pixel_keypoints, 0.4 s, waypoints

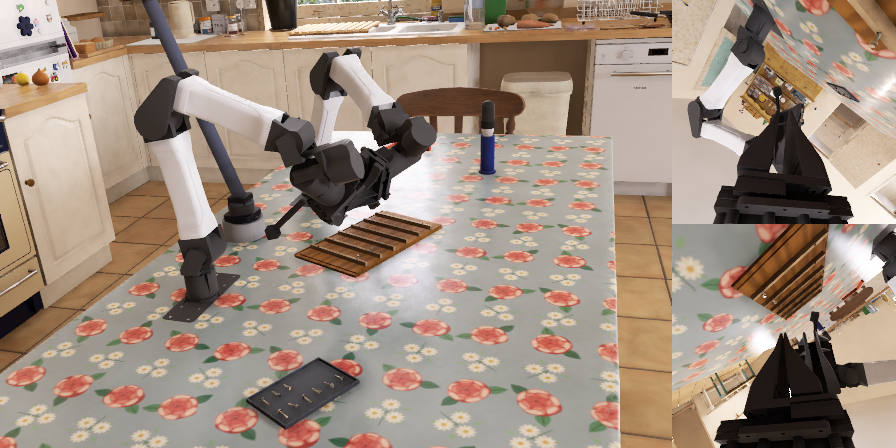R 2 -4 1338, 46 27 85, -57 -64 51, 2. L 19 -36 1386, -73 49 -49, 68 58 -44, 12. Camera 1389, -7 -92 -38

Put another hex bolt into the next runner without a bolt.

R465466514496488518491481514 L548432500515480499502464501
